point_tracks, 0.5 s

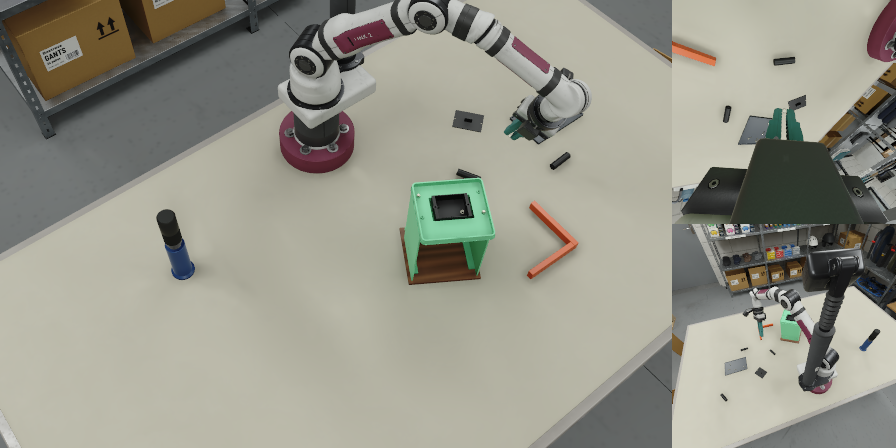R 359 -186 1550, -17 12 98, -80 -59 -7, 6. Camera 2135, 0 -54 -84
0: (537.7, 116.1, 1.433)
1: (517.1, 135.1, 1.551)
2: (507.0, 127.4, 1.549)

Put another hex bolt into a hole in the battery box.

0: (518.8, 122.5, 1.351)
1: (488.4, 154.2, 1.457)
2: (482.8, 145.4, 1.459)
